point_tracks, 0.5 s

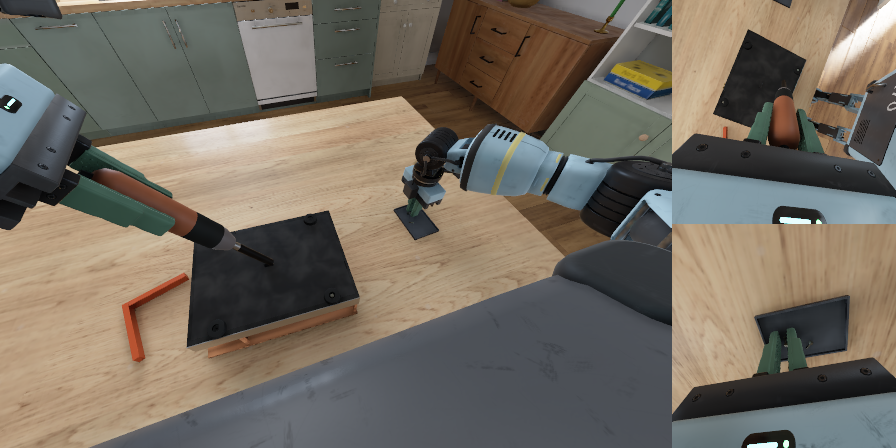R 219 -40 697, 0 59 81, 38 75 -55, 11. L -178 -16 240, 43 42 80, 45 66 -59, 32. Base. Head -18 53. Camera 549, 0 -60 -80
0: (424.0, 177.8, 0.600)
1: (408.9, 205.1, 0.705)
2: (414.8, 212.7, 0.688)
10: (-52.2, 111.5, 0.144)
11: (154.8, 224.8, 0.225)
12: (154.0, 191.7, 0.256)
base: (0.000, 0.000, 0.000)
head: (-0.321, 0.924)

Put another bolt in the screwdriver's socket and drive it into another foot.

0: (423.4, 178.3, 0.601)
1: (408.5, 205.5, 0.707)
2: (414.4, 213.1, 0.690)
10: (-54.9, 110.4, 0.144)
11: (153.8, 213.2, 0.234)
12: (153.5, 200.5, 0.246)
head: (-0.318, 0.925)
